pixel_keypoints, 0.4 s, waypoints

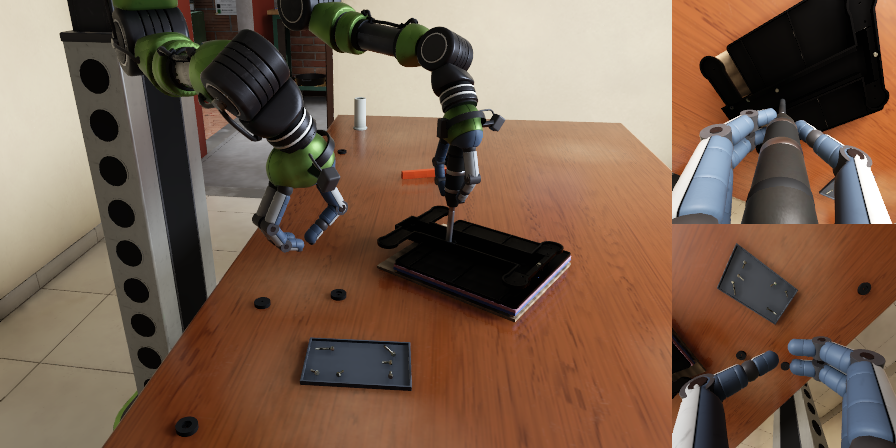R -45 28 739, -2 92 39, -83 20 -52, 9, tips 0 -14 130, 12 13 131, -12 13 131. L 211 -59 984, 2 90 44, 32 41 -85, 20, tips 0 19 145, 12 -16 146, -12 -20 146. Base. Camera 511, -2 -91 -42

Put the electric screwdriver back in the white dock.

R465400500477526501455535498t500501500i500499500m500499500 L623345499622448505614440492t500471485i500523489m500530484 B500500500
